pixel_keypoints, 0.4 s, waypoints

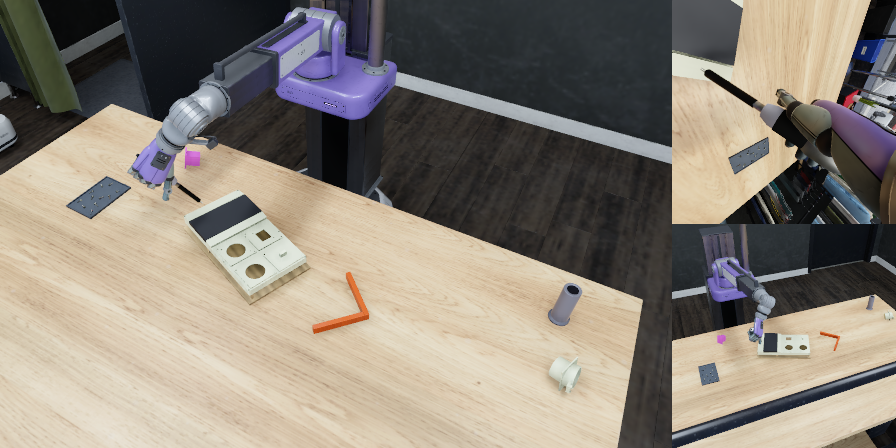R -454 -127 1299, -57 -3 82, -31 93 -18, 0, tips 64 96 79, 21 43 86, 5 35 81, -11 34 77, -28 38 73. Base. Camera 1021, 1 -71 -71

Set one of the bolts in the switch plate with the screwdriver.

R397431476367418462362427458t500499501i500499496m500499494r500499495l500500499 B500500500
